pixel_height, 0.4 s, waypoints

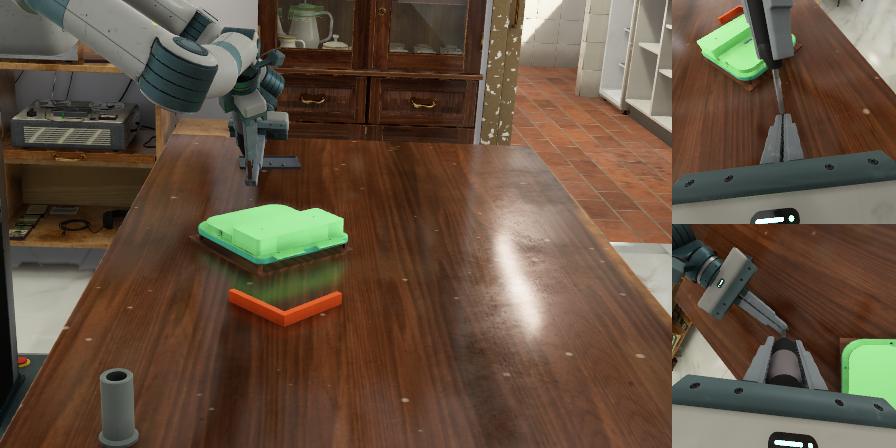R -164 519 1933, 3 87 49, 49 42 -76, 35. L -158 608 1998, -5 68 -73, -100 0 7, 2. Base. Camera 654, 1 33 94, 100 -4 0

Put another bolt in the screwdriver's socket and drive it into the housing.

R246146135502548527490 L251178046500500500498 B500500500
